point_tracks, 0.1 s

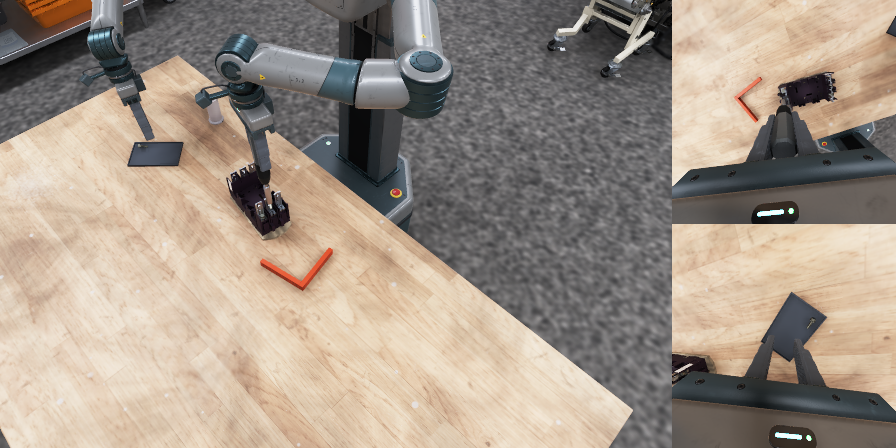R -538 -264 1424, 15 73 67, -41 -57 71, 36. L -168 -144 1123, 5 62 78, -49 -67 56, 29. Base. Camera 1083, 0 -59 -81
0: (129.0, 92.9, 1.344)
1: (148.2, 135.1, 1.404)
2: (145.5, 126.6, 1.444)
10: (251.2, 117.1, 1.029)
11: (256.4, 152.6, 1.137)
12: (265.1, 165.5, 1.109)
base: (0.000, 0.000, 0.000)

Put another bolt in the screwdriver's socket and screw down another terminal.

0: (125.0, 95.7, 1.348)
1: (139.0, 136.0, 1.425)
2: (140.5, 123.4, 1.459)
10: (251.0, 116.5, 1.028)
11: (258.8, 155.8, 1.128)
12: (262.4, 161.1, 1.116)
